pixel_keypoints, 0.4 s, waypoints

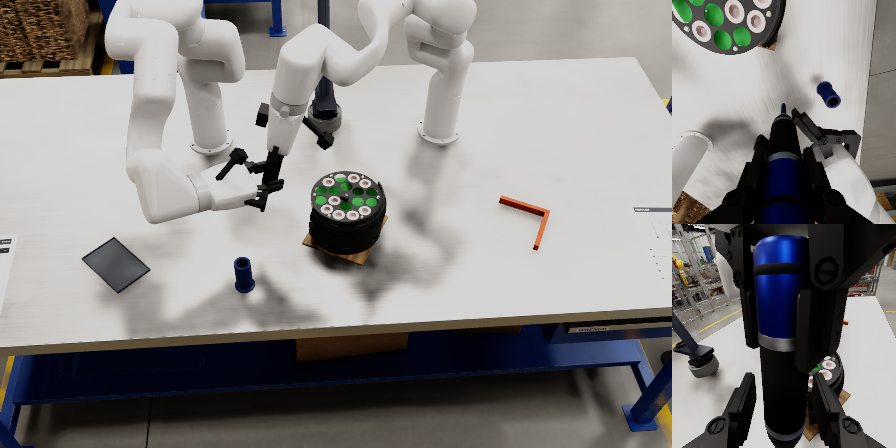R -151 -105 1527, 85 -26 45, 48 75 -46, 51. L -128 -147 1478, -23 62 75, -18 73 -65, 34. Camera 1337, 2 -66 -75

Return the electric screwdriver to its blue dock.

R382447500428420494435436505 L449334499439400507441391492
